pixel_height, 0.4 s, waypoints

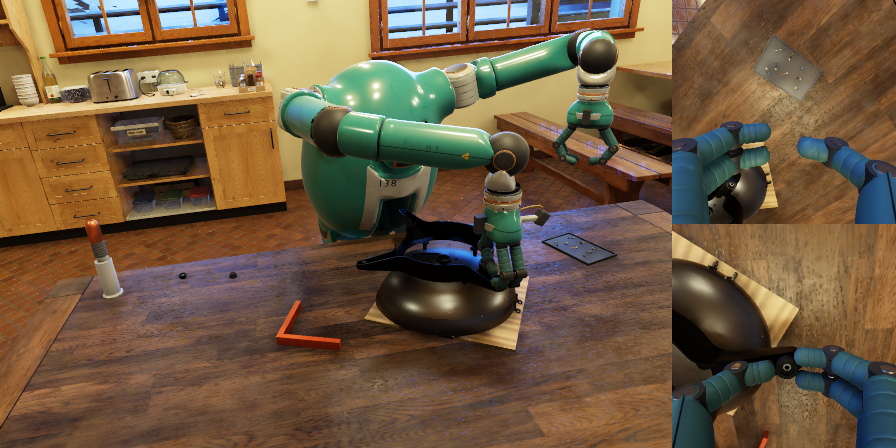R 253 470 749, 0 100 0, 15 0 -99, 16, tips 0 -16 129, 12 17 130, -12 17 131. L 537 371 1061, 0 100 1, 80 0 -59, 22, tips 0 20 129, 12 -19 131, -12 -19 131. Base. Camera 614, -3 41 91, 100 8 0

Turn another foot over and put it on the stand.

R496280144500500500509t500494501i500504501m500504500 Lt500500500i500500500m500500500 B500500500
